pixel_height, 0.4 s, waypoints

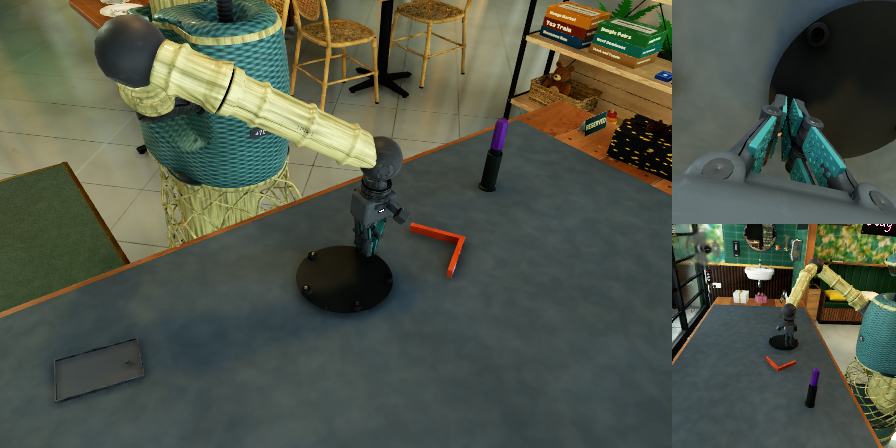R 90 783 941, -5 100 7, -82 0 -58, 6. Camera 830, 2 61 79, 100 -3 0

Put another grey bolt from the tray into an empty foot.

R365242046500500500501
